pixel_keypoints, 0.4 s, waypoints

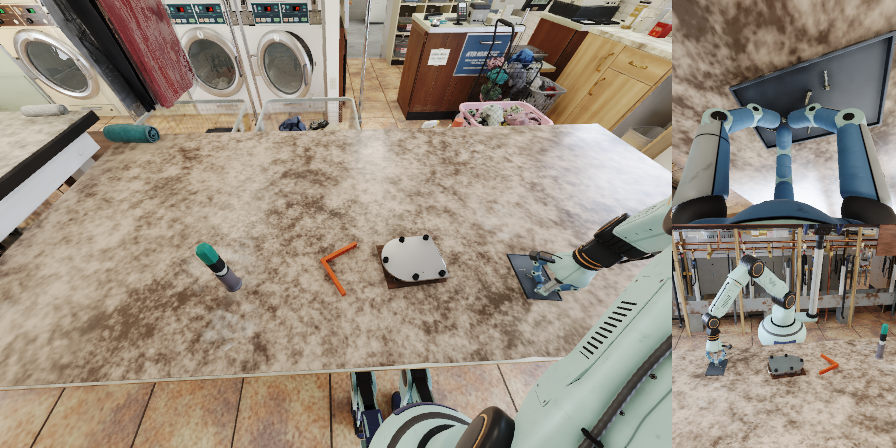R 604 182 660, -1 62 78, 79 -48 39, 11, tips 0 -14 132, 12 7 133, -11 6 133. Base. Camera 639, 0 -62 -78

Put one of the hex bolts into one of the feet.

R736562505698597502705585507t500500500i500500500m500500500 B500500500
